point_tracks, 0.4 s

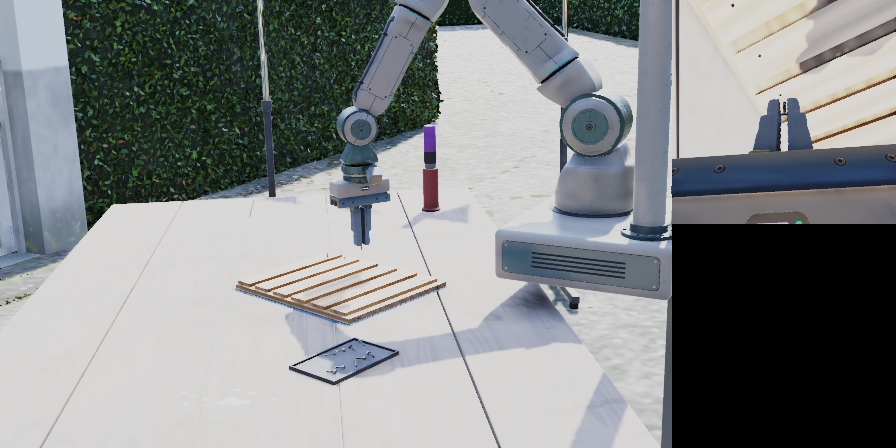R 50 29 1870, 4 97 26, -91 14 -38, 6. Base. Camera 574, -4 -97 -25
0: (358.3, 178.4, 1.839)
1: (366.5, 236.9, 1.875)
2: (354.5, 238.9, 1.865)
base: (0.000, 0.000, 0.000)

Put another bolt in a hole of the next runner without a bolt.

0: (359.7, 185.0, 1.852)
1: (366.1, 243.0, 1.888)
2: (356.9, 244.5, 1.881)
